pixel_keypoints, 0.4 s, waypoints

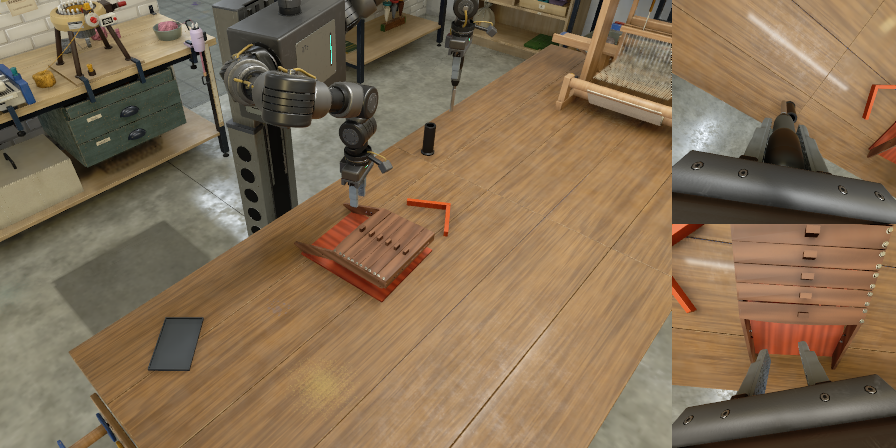R 59 -73 1371, 3 75 66, -41 61 -68, 40. L 381 -479 1606, 3 75 66, -41 61 -68, 35. Base. Camera 1008, -3 -75 -66

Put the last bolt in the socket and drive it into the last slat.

R508409491514455491503474492 L627224479619285482623276478 B495500512
